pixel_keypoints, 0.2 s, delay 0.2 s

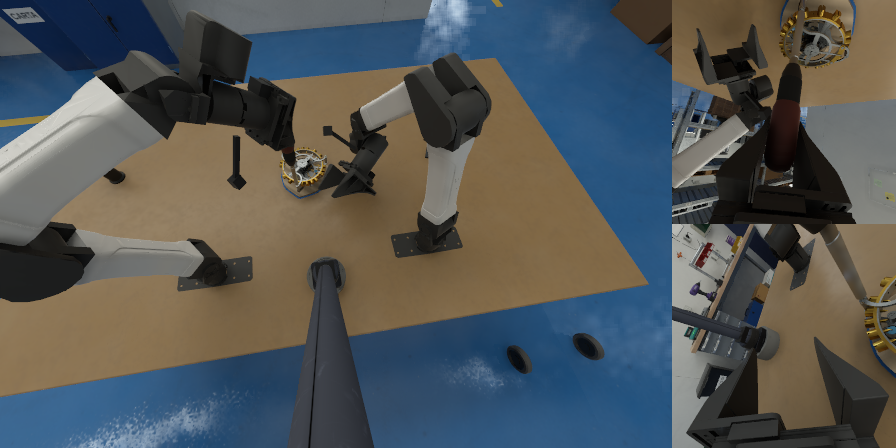R -20 -91 590, -57 82 4, -48 -37 79, 75. L -113 -186 492, 49 -25 84, -76 -60 26, 34. Camera 621, 0 -39 -92

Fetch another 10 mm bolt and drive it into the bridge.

R517391500500454500484441500 L402370501441367497455382503
